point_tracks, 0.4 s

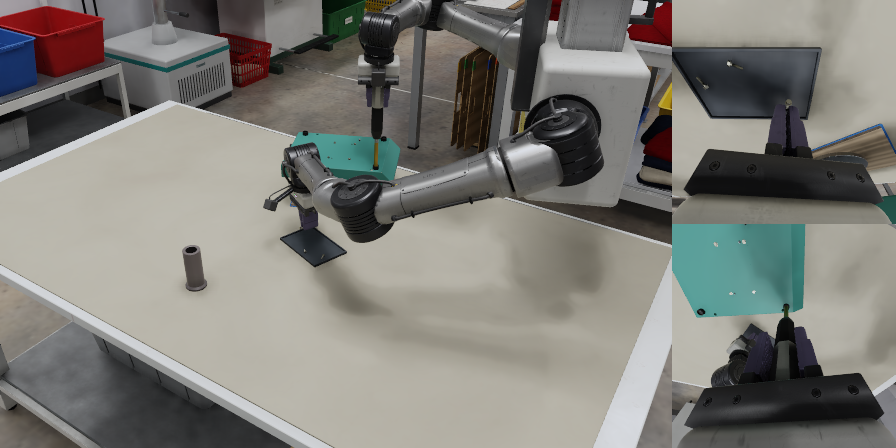R 100 -300 1574, 1 78 63, 100 3 -6, 28. L -66 -4 1609, 7 83 56, -44 -47 76, 2. Base. Camera 899, -1 -85 -53
0: (378.2, 51.2, 1.499)
1: (366.8, 98.1, 1.576)
2: (386.7, 98.5, 1.573)
10: (303.5, 179.1, 1.542)
11: (306.5, 219.2, 1.617)
12: (310.2, 223.5, 1.600)
base: (0.000, 0.000, 0.000)

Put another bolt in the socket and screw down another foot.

0: (378.3, 52.9, 1.501)
1: (372.5, 99.7, 1.577)
2: (380.9, 99.9, 1.576)
10: (325.1, 171.3, 1.507)
11: (312.7, 210.8, 1.582)
12: (314.4, 216.9, 1.562)
